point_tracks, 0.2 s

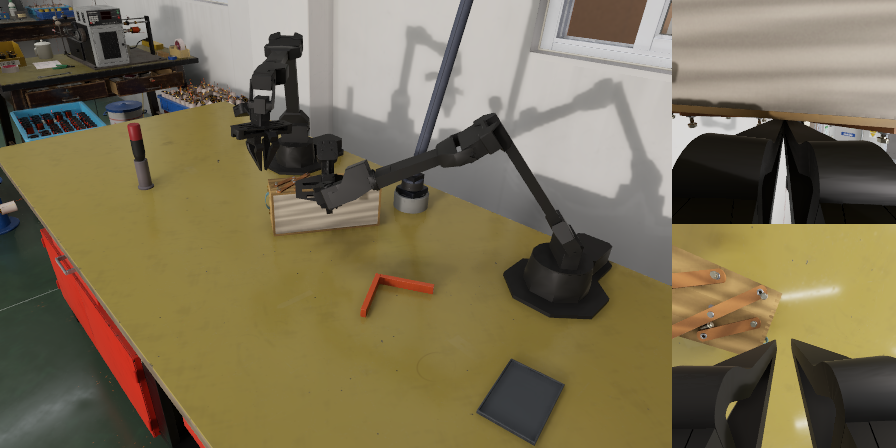R -183 -146 1202, -7 90 43, -78 21 -58, 13. L -29 -103 1228, -10 -21 97, -99 5 -9, 0. Camera 664, 1 -86 -50
0: (261.7, 116.4, 1.151)
1: (267.2, 163.4, 1.211)
2: (255.7, 165.3, 1.192)
10: (327.3, 189.5, 1.111)
11: (319.6, 182.9, 1.227)
12: (327.5, 182.6, 1.229)

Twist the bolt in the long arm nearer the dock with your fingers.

0: (268.1, 121.2, 1.136)
1: (276.0, 167.7, 1.200)
2: (264.4, 170.3, 1.183)
10: (327.4, 189.4, 1.111)
11: (319.6, 182.9, 1.227)
12: (327.4, 182.6, 1.229)
